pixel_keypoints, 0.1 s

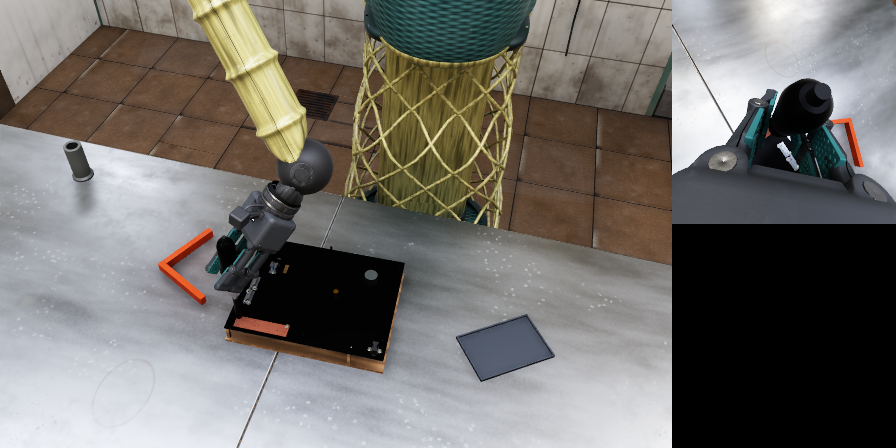R -179 82 1066, -57 74 35, -46 -65 61, 29. Base. Camera 1762, 0 -69 -73

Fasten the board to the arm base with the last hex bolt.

R433500493397589499389563492
